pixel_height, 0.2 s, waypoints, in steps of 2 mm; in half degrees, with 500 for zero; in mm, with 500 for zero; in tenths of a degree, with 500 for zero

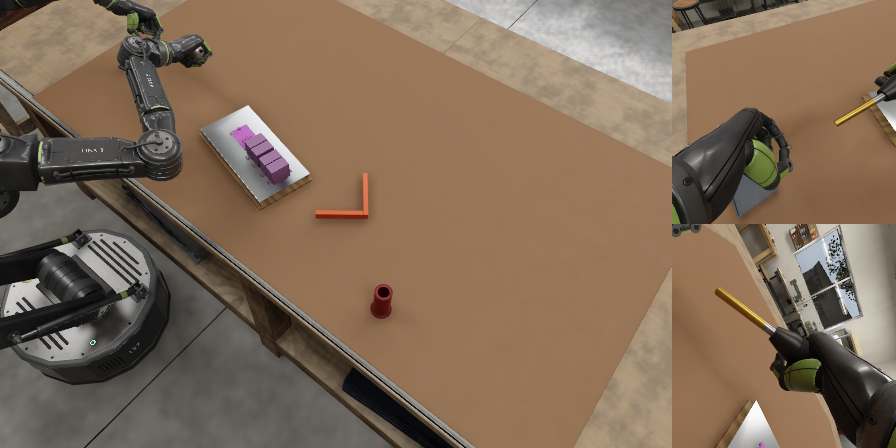R -349 955 1125, 52 85 10, 40 -34 85, 0, tips 36 63 103, 20 36 70, 6 35 69, -9 31 64, -22 31 61. L -535 985 1252, 19 85 -49, -70 -23 -68, 0, tips 18 -39 106, 19 -52 108, 7 -45 62, -10 -43 56, -22 -42 51. Base. Camera 1863, 0 84 54, 100 0 0

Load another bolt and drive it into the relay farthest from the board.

R200062449506498505500t499502499i501507486m500508487r499511491l501510490 L151043442497495501500t500495496i501505498m500501501r500500499l500500500 B500500500
